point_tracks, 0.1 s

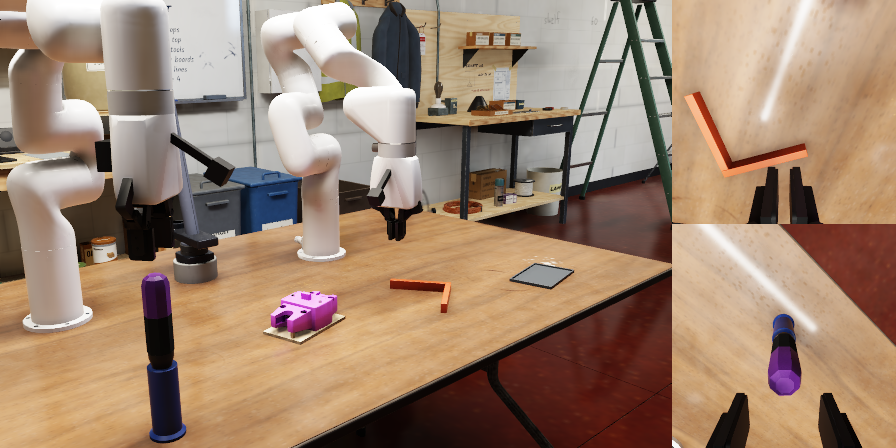R -229 15 785, 1 97 23, -14 23 -96, 50. L 125 8 1309, 2 97 24, -86 -11 50, 8. Camera 472, -2 -97 -24
0: (143.2, 137.9, 0.757)
1: (162.0, 228.1, 0.819)
2: (138.2, 242.2, 0.751)
10: (395.6, 169.2, 1.280)
11: (389.3, 225.9, 1.316)
12: (401.6, 227.4, 1.302)

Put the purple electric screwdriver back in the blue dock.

done
